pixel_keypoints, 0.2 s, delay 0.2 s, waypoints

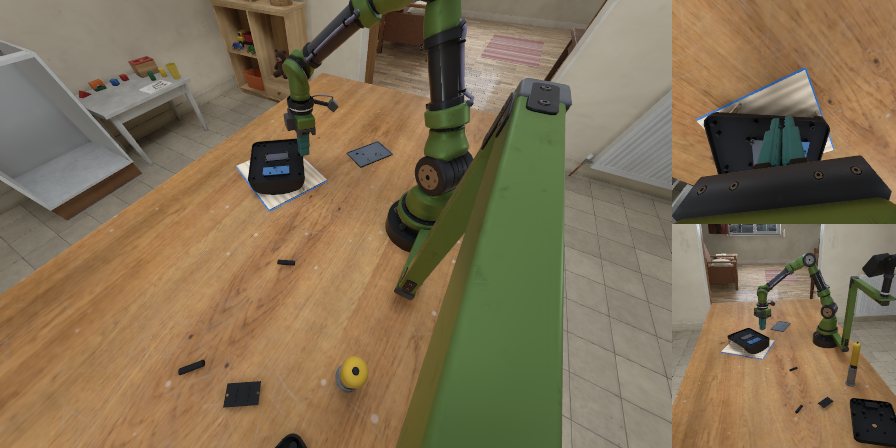R -100 -231 698, -5 61 79, 39 74 -54, 6. Camera 537, 0 -59 -81

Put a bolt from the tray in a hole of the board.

R456343512454397497455402505
